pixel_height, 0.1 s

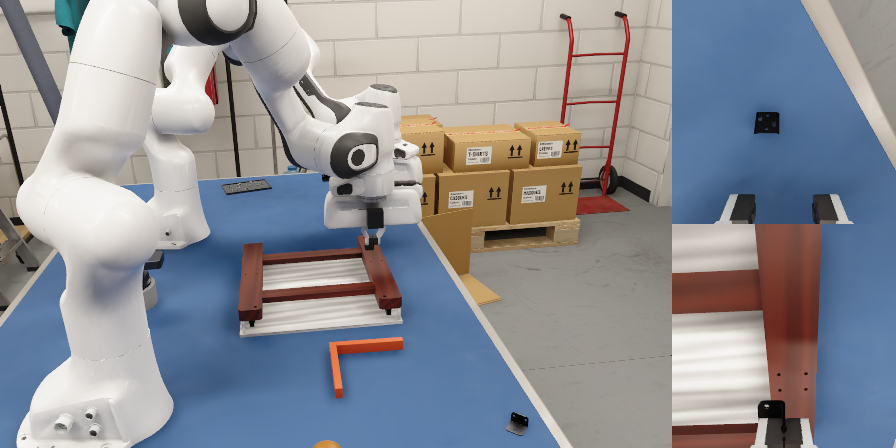R 62 504 1141, 0 100 1, 100 0 7, 1. L 114 531 1487, 1 100 -6, 87 -4 -50, 36. Camera 618, -1 38 93, 100 3 0

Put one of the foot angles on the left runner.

R372239110498498499499 L383196074506504501500
